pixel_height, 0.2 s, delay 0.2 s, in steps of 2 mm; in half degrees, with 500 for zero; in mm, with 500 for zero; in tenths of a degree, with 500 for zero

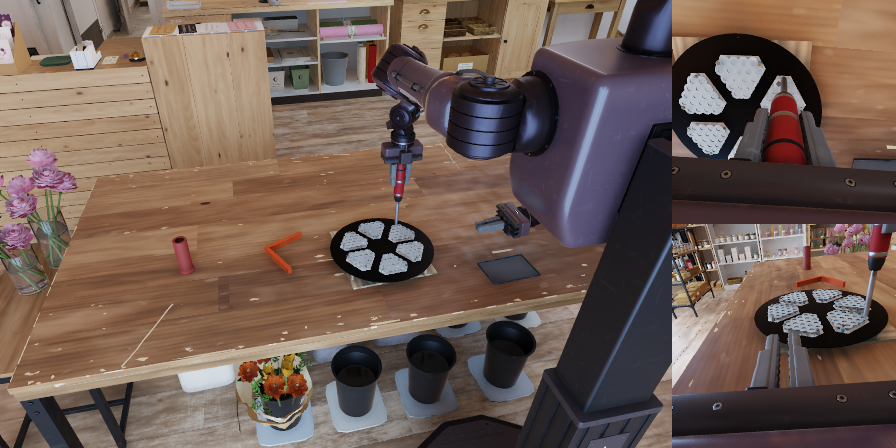R 405 768 1072, -97 13 -19, -19 0 98, 8. L 182 687 1198, 0 100 0, 98 0 20, 29. Base. Camera 1644, -1 58 82, 100 1 0

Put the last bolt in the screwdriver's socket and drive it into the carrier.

R480226438500500500501 L398181476500500500471
